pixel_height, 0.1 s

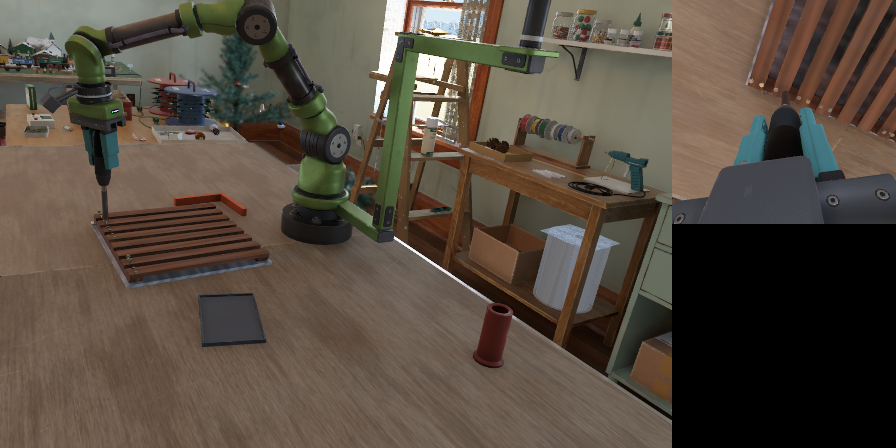R -435 315 1058, 5 99 11, 91 0 -42, 31. Camera 476, 4 36 93, 99 -11 0

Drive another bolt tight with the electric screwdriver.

R102160160500500500469
